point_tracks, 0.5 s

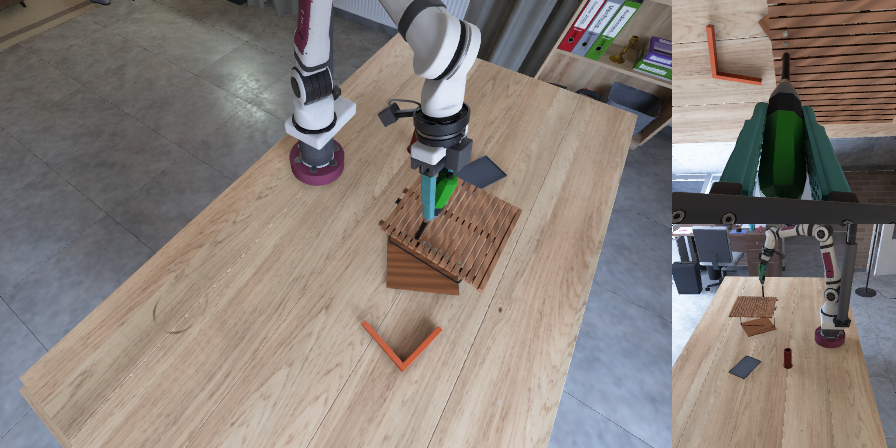R 170 -33 503, 21 65 73, 71 -62 35, 31. Camera 725, 0 -50 -87
0: (438.1, 144.1, 0.415)
1: (425.8, 212.5, 0.494)
2: (443.2, 194.9, 0.512)

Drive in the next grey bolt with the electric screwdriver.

0: (437.5, 146.1, 0.419)
1: (430.5, 208.3, 0.503)
2: (437.4, 201.4, 0.510)
